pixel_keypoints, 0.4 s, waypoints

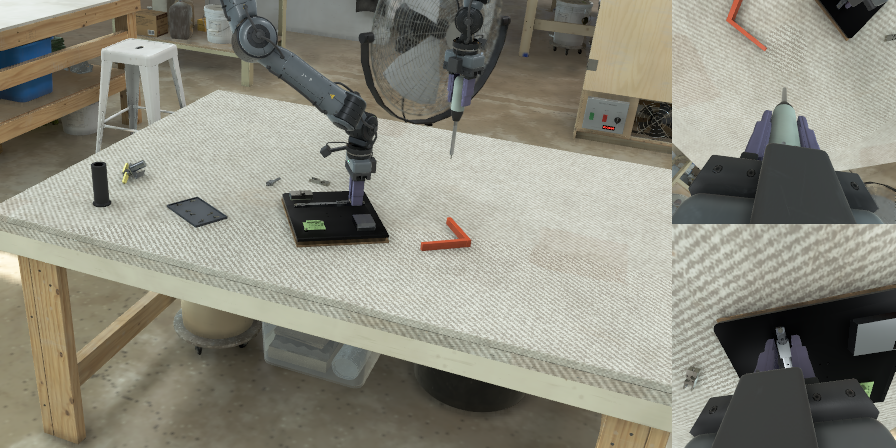R 53 -69 2056, -6 89 45, 20 45 -87, 22. L 323 -327 2003, -5 89 45, -66 -37 65, 35. Base. Camera 1663, 6 -89 -45

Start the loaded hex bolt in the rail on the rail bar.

R523383493517437499522452488 L627245500618311494624314505 B500500500
